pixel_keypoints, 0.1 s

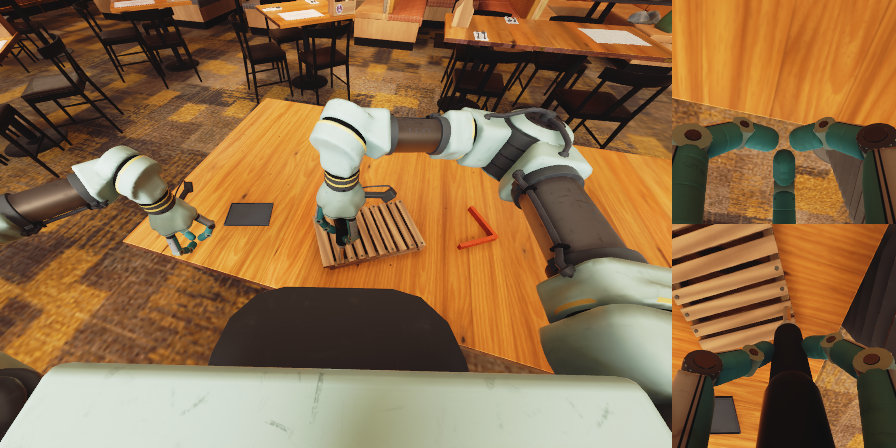R 10 12 512, 0 59 81, -52 69 -50, 22, tips 0 -17 146, 22 12 146, -13 7 146. L -371 46 598, 0 58 81, 89 -36 26, 11, tips 0 14 132, 12 -7 132, -12 -7 132. Base. Camera 602, 0 -59 -81

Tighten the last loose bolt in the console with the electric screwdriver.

R503452501506501493500513508t500519489i473485484m525489483 L334483500369520502353529498t500499500i500500500m501500500 B500500500
